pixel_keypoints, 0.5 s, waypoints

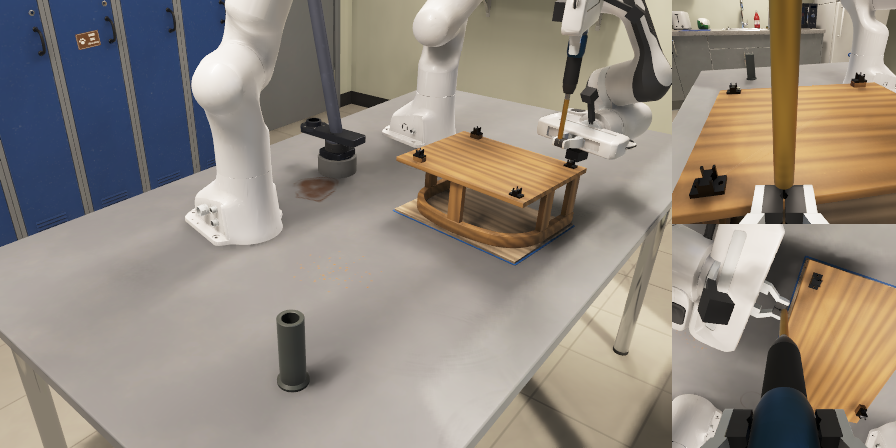R 478 -353 1189, 1 89 46, -50 41 -76, 34. L 486 -175 1290, -83 27 -49, -56 -39 73, 1. Camera 620, 0 -88 -47

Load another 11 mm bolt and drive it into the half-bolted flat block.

R749140499740231488738233510 L757360500720375498726378501
